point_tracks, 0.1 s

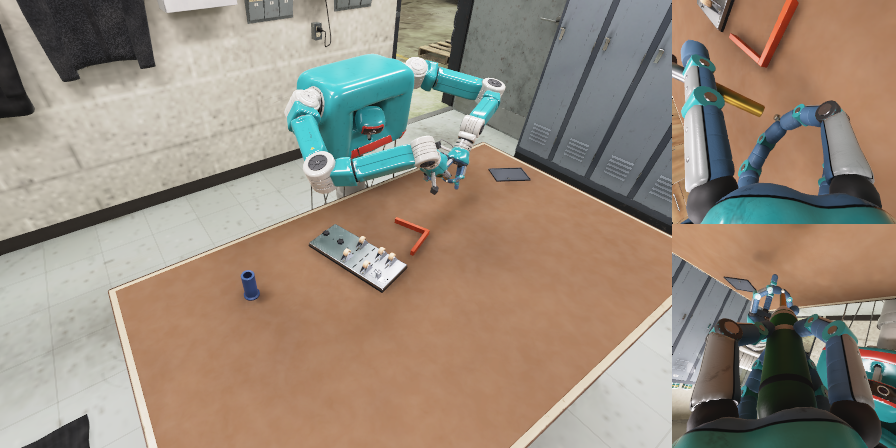R 330 -177 1212, 42 9 90, -68 -63 38, 28, tips 0 -21 121, 22 0 122, 0 20 123, -19 0 122. L 403 -151 1360, -38 92 10, -68 -35 64, 0, tips 0 5 111, 85 0 118, 0 -6 111, -84 0 118. Base. Camera 895, 0 -76 -65
0: (429.9, 159.4, 1.104)
1: (443.0, 172.5, 1.203)
2: (431.5, 164.1, 1.221)
3: (0.000, -0.021, 0.121)
4: (0.022, 0.000, 0.122)
5: (0.000, 0.020, 0.123)
6: (-0.019, 0.000, 0.122)
10: (460.2, 150.1, 1.348)
11: (444.0, 180.4, 1.366)
12: (448.9, 182.0, 1.354)
13: (0.000, 0.005, 0.111)
14: (0.085, 0.000, 0.118)
15: (0.000, -0.006, 0.111)
16: (-0.084, 0.000, 0.118)
base: (0.000, 0.000, 0.000)

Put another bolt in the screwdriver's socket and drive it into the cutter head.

0: (429.9, 159.1, 1.103)
1: (441.2, 170.9, 1.205)
2: (433.2, 165.1, 1.218)
3: (0.000, 0.009, 0.101)
4: (-0.021, -0.001, 0.083)
5: (0.002, -0.023, 0.085)
6: (0.022, -0.001, 0.086)
10: (460.2, 150.0, 1.348)
11: (444.0, 180.4, 1.367)
12: (448.8, 182.0, 1.354)
13: (0.000, -0.001, 0.107)
15: (0.000, 0.005, 0.102)
16: (-0.086, 0.000, 0.117)
